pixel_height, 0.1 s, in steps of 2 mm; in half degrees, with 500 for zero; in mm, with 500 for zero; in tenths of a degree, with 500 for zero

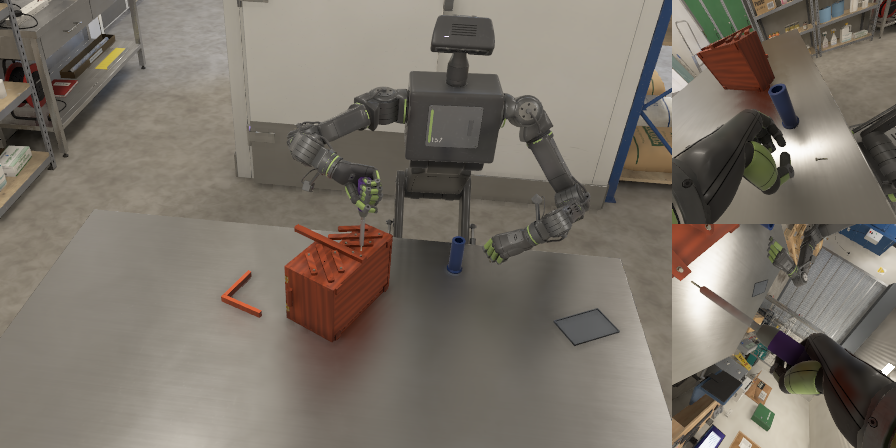R 105 933 1306, 38 25 -89, 88 19 43, 0, tips 35 62 104, 20 35 71, 5 34 70, -9 31 65, -21 38 55. L 490 1268 1541, -14 94 31, 99 10 14, 2, tips 17 -35 107, 19 -59 108, 7 -44 74, -10 -41 66, -21 -39 59. Base. Camera 2090, 1 60 80, 100 -1 0

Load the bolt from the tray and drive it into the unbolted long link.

R352209579501503500500t499502499i502511484m499509487r499511486l501500500 L492254408487520495500t500500500i500501500m500500500r500500500l500500500 B500500500
